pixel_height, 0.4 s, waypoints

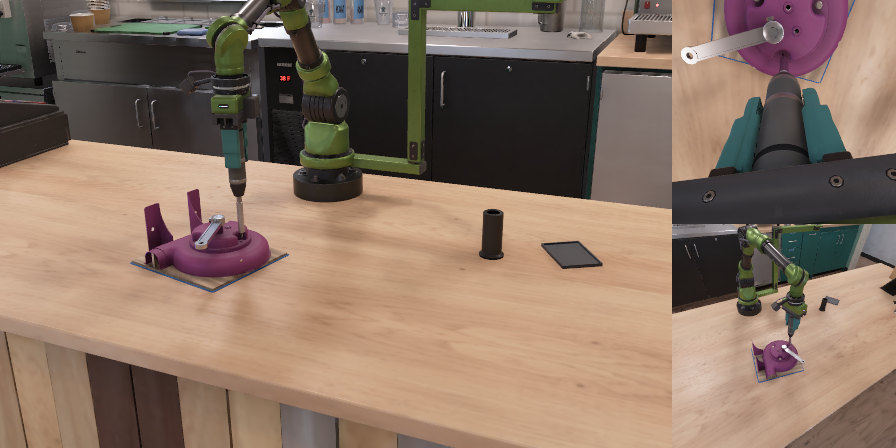R -193 400 1407, 0 100 0, 19 0 98, 33. Camera 614, -1 36 93, 100 2 0

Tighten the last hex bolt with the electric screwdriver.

R233160208500500500467
